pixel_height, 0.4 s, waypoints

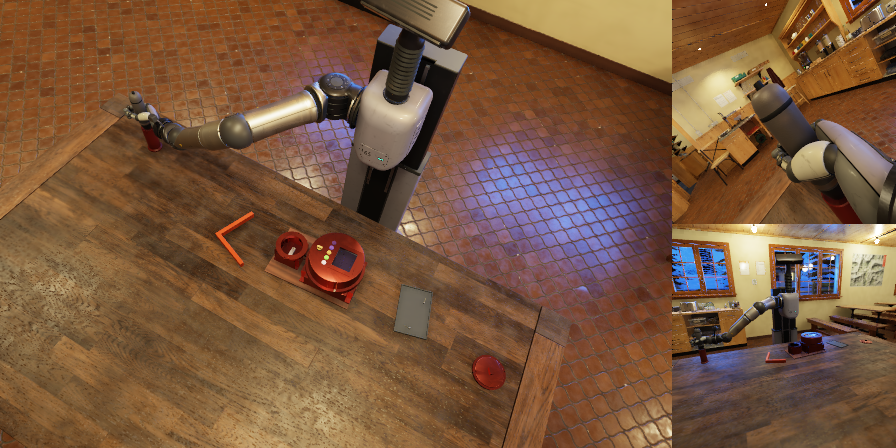R -549 1013 976, -100 8 -4, -4 1 100, 0, tips 12 46 98, 18 46 104, 3 44 103, -11 47 103. Base. Camera 1168, 9 85 52, 100 -10 0

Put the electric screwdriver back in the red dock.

R126113154500500499500t504500501i499495498m500503501r500499500 B500500500
